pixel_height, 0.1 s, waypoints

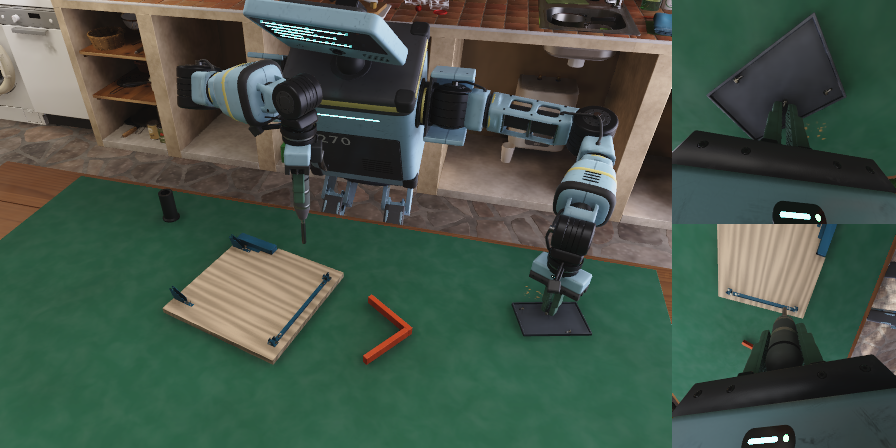R -81 602 907, -3 100 0, 2 0 100, 35. L 470 873 831, 1 100 0, -70 1 71, 8. Base. Camera 889, -1 60 80, 100 1 0

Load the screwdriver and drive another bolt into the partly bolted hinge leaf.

R299190287500500500490 L549306016500500500492 B500500500
